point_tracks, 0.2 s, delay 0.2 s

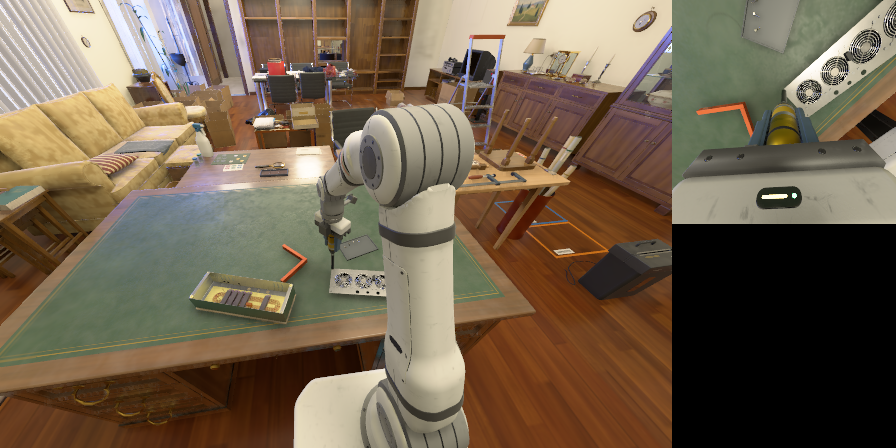R -12 69 753, 0 75 66, 75 44 -49, 32. Base. Camera 709, 0 -75 -66
0: (331.2, 216.1, 0.674)
1: (325.7, 239.8, 0.766)
2: (337.4, 247.3, 0.740)
base: (0.000, 0.000, 0.000)

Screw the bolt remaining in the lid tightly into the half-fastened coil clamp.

0: (331.2, 217.3, 0.677)
1: (329.3, 243.1, 0.761)
2: (333.7, 245.9, 0.751)
